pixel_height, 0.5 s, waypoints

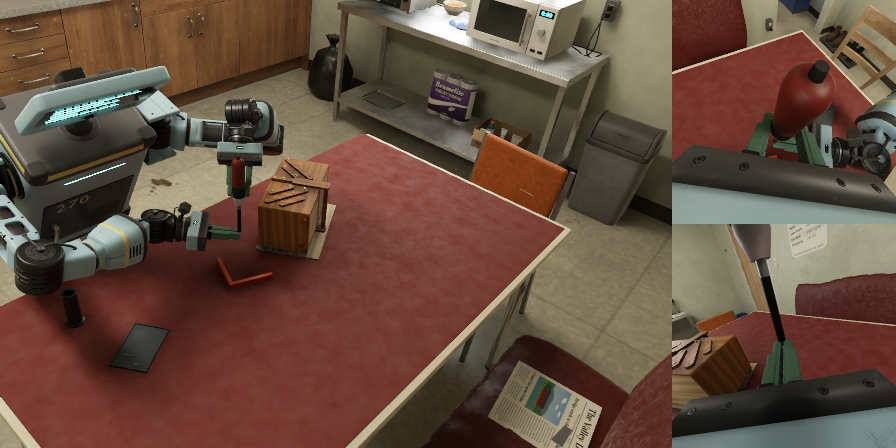R -186 953 1229, 99 10 8, 8 0 -100, 2. L -176 815 1229, 5 69 -73, -100 0 -7, 33. Base. Camera 1174, 5 59 81, 100 -8 0

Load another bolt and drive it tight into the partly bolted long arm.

R234234220500500500515 L238190360500500500490
